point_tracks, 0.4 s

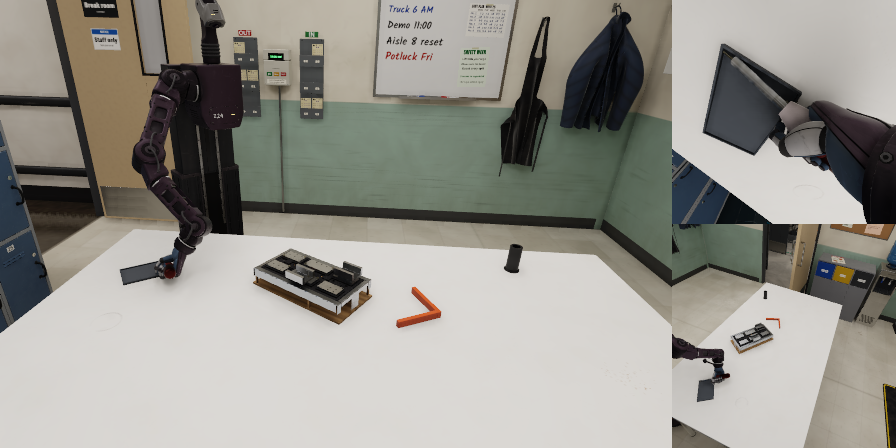R -554 147 1220, -91 32 -25, 21 89 39, 0, tips 30 53 87, 16 29 60, 5 28 60, -8 24 56, -18 24 54. Base. Camera 671, 2 -91 -41
0: (190.6, 258.0, 1.250)
1: (149.4, 268.9, 1.217)
2: (152.0, 274.6, 1.224)
3: (0.030, 0.053, 0.087)
4: (0.016, 0.029, 0.060)
5: (0.005, 0.028, 0.060)
6: (-0.008, 0.024, 0.056)
7: (-0.018, 0.024, 0.054)
base: (0.000, 0.000, 0.000)

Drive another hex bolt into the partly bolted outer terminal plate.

0: (191.5, 259.9, 1.250)
1: (149.5, 268.2, 1.215)
2: (151.6, 274.1, 1.222)
3: (0.029, 0.055, 0.085)
4: (0.018, 0.039, 0.046)
5: (0.005, 0.038, 0.050)
6: (-0.009, 0.036, 0.045)
7: (-0.019, 0.034, 0.038)
